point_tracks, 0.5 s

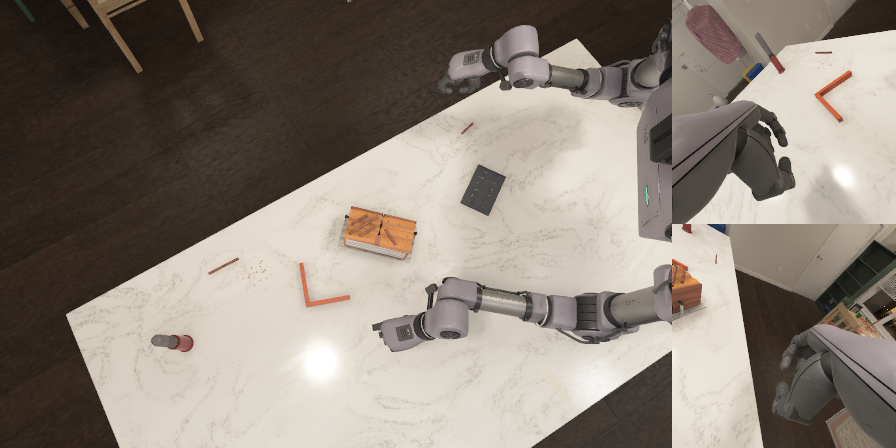R 327 -365 1248, 1 29 96, -98 -17 6, 7, tips 15 31 109, 22 63 110, 5 43 74, -11 40 66, -27 37 60. L 146 272 1180, 0 28 96, 98 -20 6, 5, tips 15 -32 108, 22 -61 109, 5 -43 74, -11 -40 66, -27 -38 59. Base. Camera 1358, 0 -29 -96
0: (465.5, 63.1, 1.133)
1: (458.7, 91.0, 1.248)
2: (448.9, 89.5, 1.249)
3: (0.015, 0.031, 0.109)
4: (0.022, 0.063, 0.110)
5: (0.005, 0.043, 0.074)
6: (-0.011, 0.040, 0.066)
7: (-0.027, 0.037, 0.060)
10: (397.2, 324.8, 1.065)
11: (395.7, 326.6, 1.181)
12: (386.3, 328.7, 1.180)
13: (0.015, -0.032, 0.108)
14: (0.022, -0.061, 0.109)
15: (0.005, -0.043, 0.074)
16: (-0.011, -0.040, 0.066)
17: (-0.027, -0.038, 0.059)
base: (0.000, 0.000, 0.000)

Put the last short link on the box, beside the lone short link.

0: (471.6, 71.6, 1.191)
1: (464.8, 99.4, 1.303)
2: (455.9, 95.8, 1.307)
3: (0.015, 0.031, 0.108)
5: (0.005, 0.043, 0.075)
10: (397.2, 324.8, 1.065)
11: (395.8, 326.6, 1.181)
12: (386.3, 328.7, 1.180)
15: (0.005, -0.044, 0.073)
16: (-0.012, -0.040, 0.066)
